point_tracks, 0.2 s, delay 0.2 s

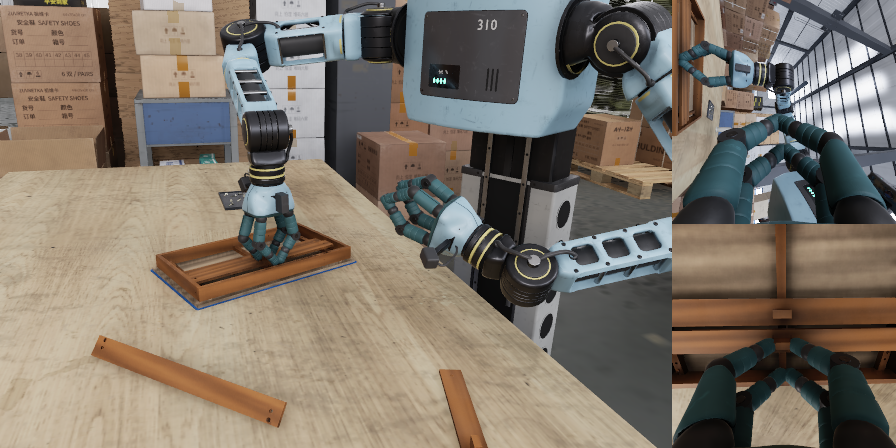R -115 55 987, 0 94 34, 78 -21 59, 11, tips 19 -15 130, 19 12 131, -19 7 130, -19 -4 130. L 92 -46 833, -74 -52 43, 15 -75 -65, 0, tips 19 -2 127, 19 -6 131, -19 -3 130, -19 3 130. Base. Camera 411, 2 -95 -32
0: (267.0, 188.7, 0.946)
1: (262.3, 255.9, 0.978)
2: (277.4, 251.6, 0.996)
3: (0.019, -0.015, 0.130)
4: (0.019, 0.012, 0.131)
5: (-0.019, 0.007, 0.130)
6: (-0.019, -0.004, 0.130)
10: (463.8, 234.7, 0.782)
11: (398.2, 187.0, 0.827)
12: (395.2, 197.5, 0.840)
13: (0.019, -0.002, 0.127)
14: (0.019, -0.006, 0.131)
15: (-0.019, -0.003, 0.130)
16: (-0.019, 0.003, 0.130)
base: (0.000, 0.000, 0.000)

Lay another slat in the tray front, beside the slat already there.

0: (266.7, 190.7, 0.949)
1: (264.8, 257.0, 0.983)
2: (274.4, 254.3, 0.995)
3: (0.019, -0.009, 0.128)
4: (0.019, 0.001, 0.126)
5: (-0.019, -0.003, 0.125)
6: (-0.019, 0.006, 0.125)
10: (463.8, 234.8, 0.782)
11: (398.3, 187.1, 0.827)
12: (395.3, 197.5, 0.840)
13: (0.019, -0.022, 0.113)
14: (0.019, 0.032, 0.099)
15: (-0.019, 0.032, 0.100)
16: (-0.019, -0.031, 0.100)
